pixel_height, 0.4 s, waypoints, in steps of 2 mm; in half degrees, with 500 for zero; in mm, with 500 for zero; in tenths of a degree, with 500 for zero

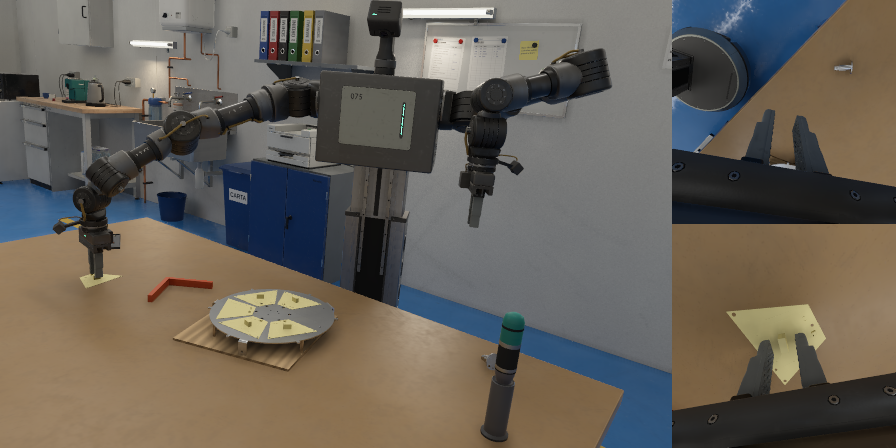R -621 569 1407, 0 100 1, -68 0 73, 26. L 349 307 1237, -1 100 -1, -10 -2 -99, 22. Base. Camera 1353, 2 26 96, 100 -7 0

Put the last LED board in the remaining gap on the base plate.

R096273387 L473220523 B500500500
